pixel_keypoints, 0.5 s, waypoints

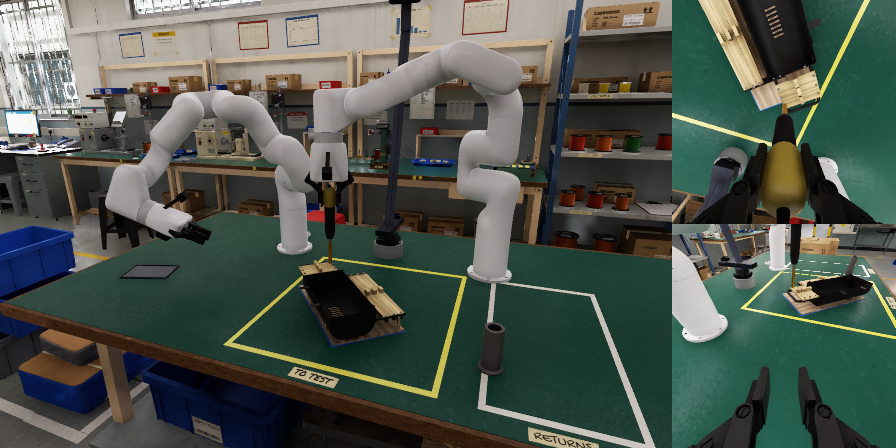R -408 33 1225, 91 41 6, -8 30 -95, 30. L -18 -74 1125, 1 96 30, -100 0 4, 34. Camera 530, -2 -95 -30

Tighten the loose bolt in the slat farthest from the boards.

R327491500367511500361519500 L492395501489461500496460502
